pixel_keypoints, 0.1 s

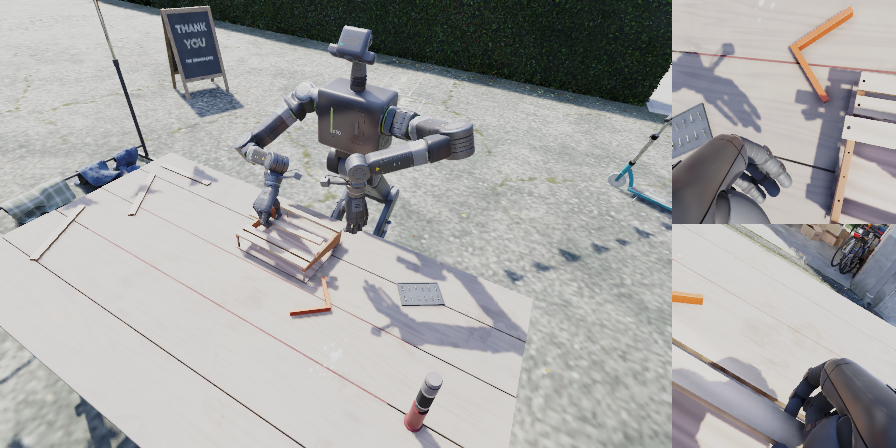R -229 2 1271, 11 83 55, -49 53 -70, 12, tips 17 28 107, 18 64 107, 6 45 62, -10 43 56, -21 41 51. L 31 -14 1197, -22 25 94, -22 -95 20, 44, tips 15 -17 124, 21 -76 125, 4 -76 125, -13 -77 121, -28 -79 109. Base. Camera 948, 5 -76 -65

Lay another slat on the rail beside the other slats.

R430457502438498498435502505t500506497i502490494m500499501r500500500l500500500 L518478502506481500510504503t500500500i500500500r500500500l500500500 B500500500
